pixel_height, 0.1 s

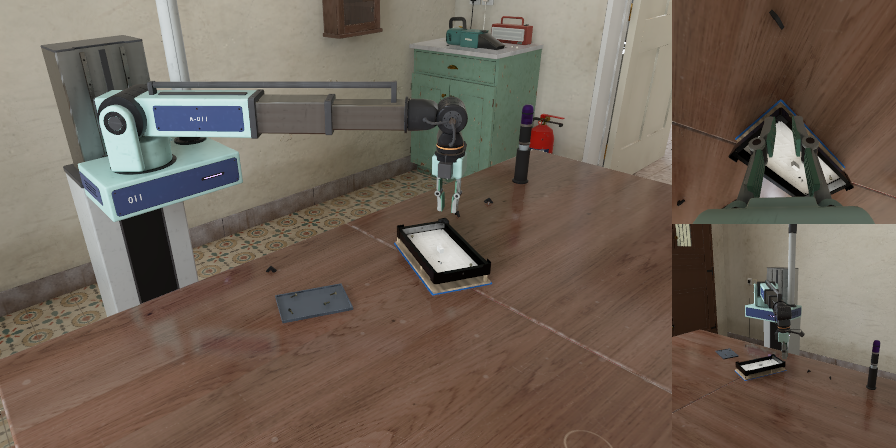R 248 568 1222, 2 100 4, 90 0 -43, 21. Base. Camera 658, -2 44 90, 100 5 0

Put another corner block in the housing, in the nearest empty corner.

R459194093510495495509 B500500500
